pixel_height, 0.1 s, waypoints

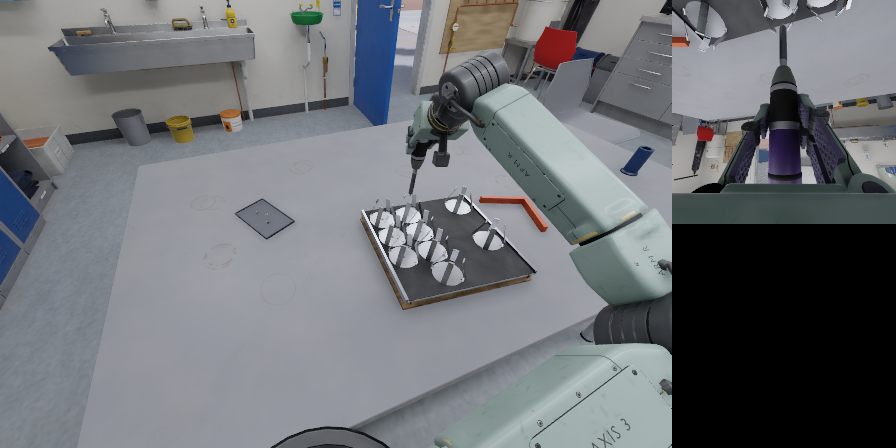R 188 305 609, -1 71 71, -100 -2 1, 32. Base. Camera 538, 0 67 74, 100 0 0

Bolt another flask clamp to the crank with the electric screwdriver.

R419159190502499500488 B500500500
